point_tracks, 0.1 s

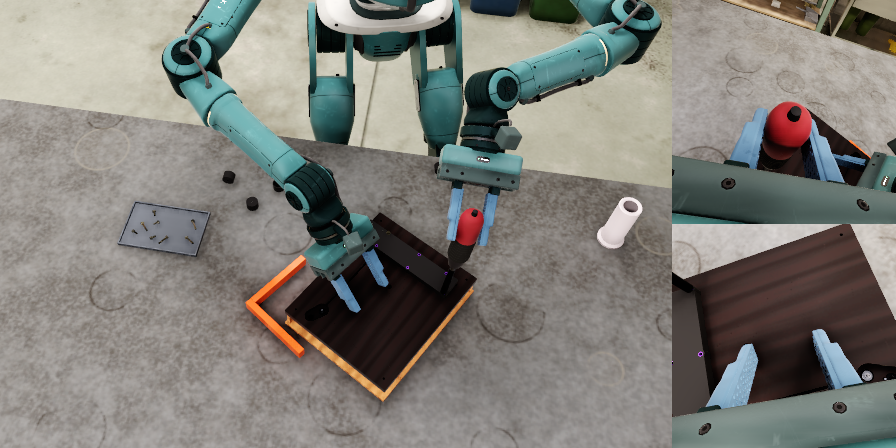R 51 111 1122, 43 79 43, -71 59 -38, 56. L 188 16 974, -17 99 -1, -98 -17 4, 33. Base. Camera 1830, 0 -54 -84
0: (334.1, 233.0, 1.071)
1: (381.6, 276.1, 1.137)
2: (349.7, 305.3, 1.108)
10: (480.8, 151.1, 0.975)
11: (448.0, 230.7, 0.975)
12: (485.2, 237.1, 0.972)
base: (0.000, 0.000, 0.000)

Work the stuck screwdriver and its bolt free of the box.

0: (333.5, 239.2, 1.083)
1: (379.3, 281.3, 1.151)
2: (347.6, 310.1, 1.121)
10: (481.2, 153.2, 0.974)
11: (456.2, 234.2, 0.974)
12: (476.8, 237.9, 0.973)
